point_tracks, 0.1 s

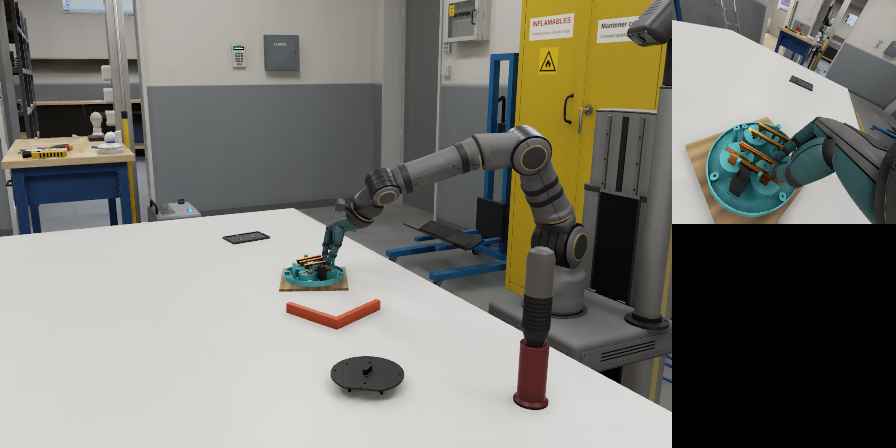R -19 77 1377, -33 94 4, -42 -18 89, 0, tips 13 29 104, 13 49 105, 6 36 62. Base. Camera 448, -1 -97 -23
0: (343.9, 206.8, 1.372)
1: (328.4, 258.2, 1.367)
2: (324.7, 256.1, 1.386)
3: (0.013, 0.029, 0.104)
4: (0.013, 0.049, 0.105)
5: (0.006, 0.036, 0.062)
base: (0.000, 0.000, 0.000)

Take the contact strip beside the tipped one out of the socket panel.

0: (343.9, 209.9, 1.374)
1: (328.4, 261.2, 1.369)
2: (324.7, 259.0, 1.388)
4: (0.013, 0.048, 0.105)
5: (0.006, 0.036, 0.061)
